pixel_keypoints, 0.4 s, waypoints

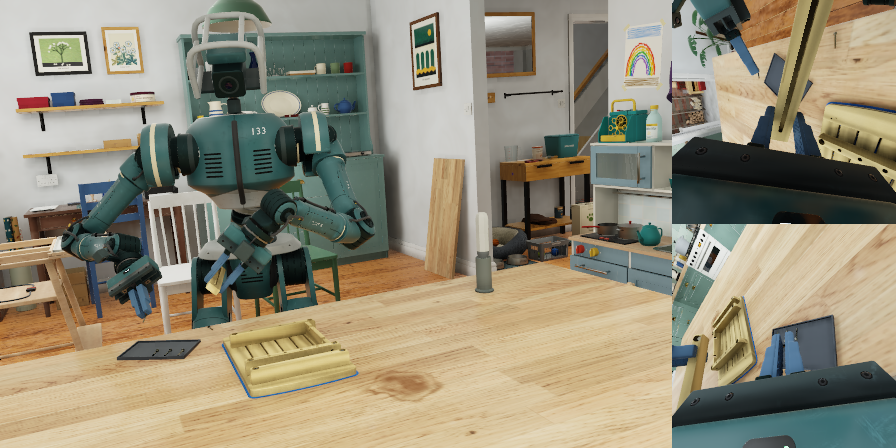R -415 186 1288, 43 62 -65, -83 56 0, 6. L -254 123 1270, -64 77 4, 76 62 19, 27. Base. Camera 447, -8 -98 -16

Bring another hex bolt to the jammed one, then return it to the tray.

R307588517311643511302646509 L416521500384589498377580502
